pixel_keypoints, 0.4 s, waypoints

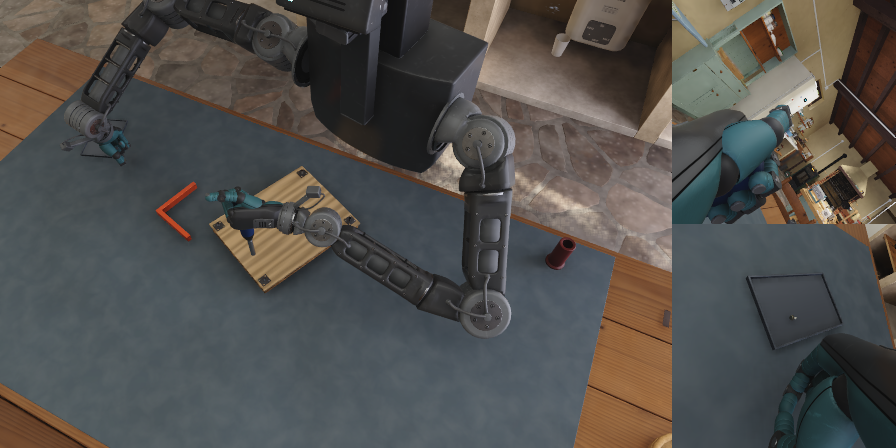R -600 -175 1470, 33 67 66, -38 -55 75, 0, tips 18 39 106, 20 51 108, 7 44 67, -10 41 60. L -227 -83 1036, -64 -69 35, 76 -50 41, 0, tips 55 -100 78, 22 -33 63, 5 -31 64, -11 -29 62. Base. Camera 1172, 0 -54 -84

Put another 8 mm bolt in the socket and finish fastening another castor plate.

R276384481306437468308432470t501502500i500497498m500500500r500500500 L421498499391433500382440500t500500500i500498499m500497495r500498498 B500500500
